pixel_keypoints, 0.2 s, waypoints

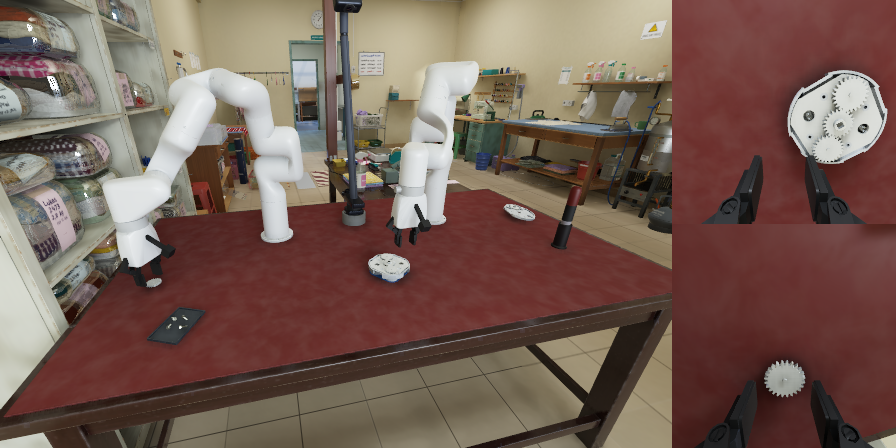R -551 145 895, 3 92 40, -22 39 -89, 54. L 221 44 966, 0 91 41, -96 11 -27, 43. Camera 527, -2 -91 -41

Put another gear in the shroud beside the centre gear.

R302521503322567503304587503 L588461506576515511589513504
